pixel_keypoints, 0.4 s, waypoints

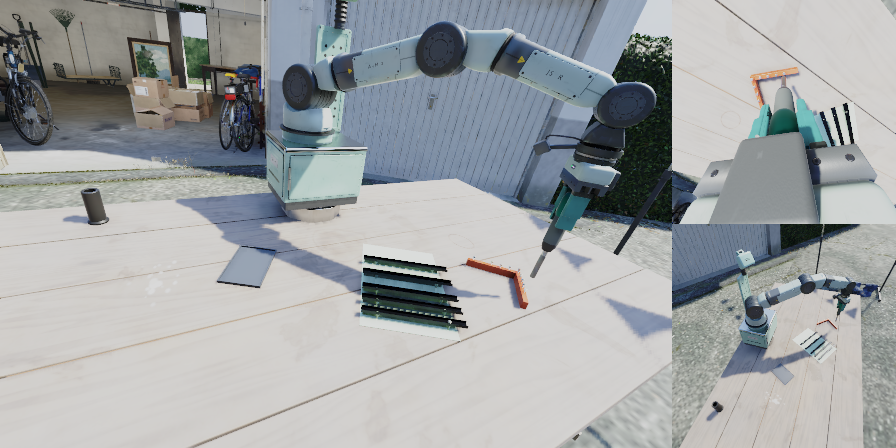R 468 -10 627, -11 88 47, -34 41 -84, 34. Camera 451, 11 -88 -47

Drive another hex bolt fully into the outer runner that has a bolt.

R743432528715508502717515548
